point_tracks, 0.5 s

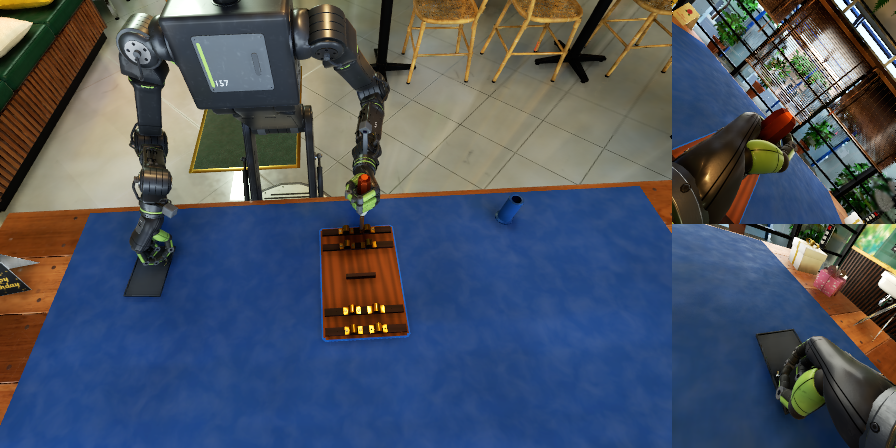R -466 95 910, 21 66 72, -71 61 -36, 0, tips 18 43 106, 19 52 107, 7 45 62, -10 43 56, -22 42 51. L 19 -43 778, -71 57 -41, -70 -52 49, 0, tips 35 -64 102, 20 -38 68, 5 -36 68, -9 -32 64, -22 -30 61. Base. Camera 824, -2 -53 -85
0: (136.3, 229.3, 0.824)
1: (167.4, 255.6, 0.914)
2: (160.9, 260.3, 0.907)
3: (0.018, 0.043, 0.106)
4: (0.019, 0.052, 0.107)
5: (0.007, 0.045, 0.062)
6: (-0.010, 0.043, 0.056)
7: (-0.022, 0.042, 0.051)
10: (377.1, 178.0, 0.827)
11: (340.2, 202.6, 0.783)
12: (346.4, 206.8, 0.773)
13: (0.035, -0.064, 0.102)
14: (0.020, -0.038, 0.068)
15: (0.005, -0.036, 0.068)
16: (-0.009, -0.032, 0.064)
17: (-0.022, -0.030, 0.061)
base: (0.000, 0.000, 0.000)

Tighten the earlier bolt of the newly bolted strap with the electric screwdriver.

0: (136.3, 229.2, 0.824)
1: (167.5, 255.5, 0.914)
2: (160.9, 260.3, 0.907)
3: (0.022, 0.064, 0.089)
4: (0.024, 0.032, 0.091)
6: (-0.010, 0.044, 0.056)
7: (-0.021, 0.042, 0.051)
10: (386.5, 174.5, 0.814)
11: (347.9, 197.8, 0.773)
12: (353.9, 202.3, 0.763)
13: (0.035, -0.066, 0.102)
14: (0.022, -0.048, 0.058)
15: (0.005, -0.046, 0.058)
16: (-0.010, -0.043, 0.054)
17: (-0.022, -0.041, 0.046)
